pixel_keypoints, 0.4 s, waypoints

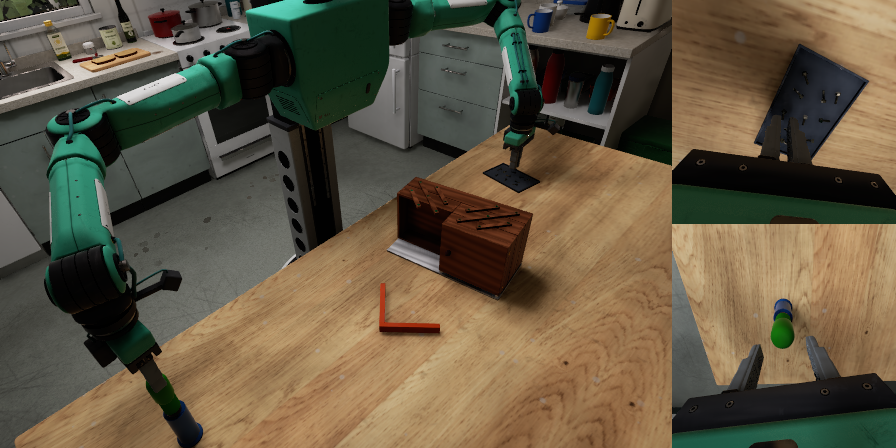R -299 234 670, 9 78 61, 75 35 -56, 54. L 578 -194 1372, 10 78 62, -70 49 -51, 9. Base. Camera 1544, -10 -78 -61

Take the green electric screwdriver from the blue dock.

R299678562314724555339764554 L678369514670422511676415515 B500500500
